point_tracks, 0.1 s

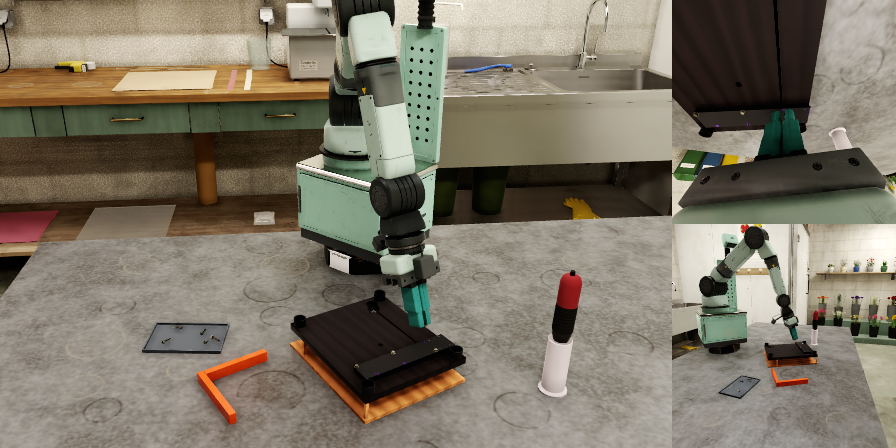R 146 166 1138, 19 97 14, 77 -24 59, 6. Camera 712, 0 -92 -40
0: (406.6, 251.5, 1.121)
1: (413.2, 319.9, 1.131)
2: (423.5, 315.1, 1.146)

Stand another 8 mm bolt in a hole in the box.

0: (406.4, 253.8, 1.122)
1: (414.1, 321.6, 1.133)
2: (422.0, 317.9, 1.145)
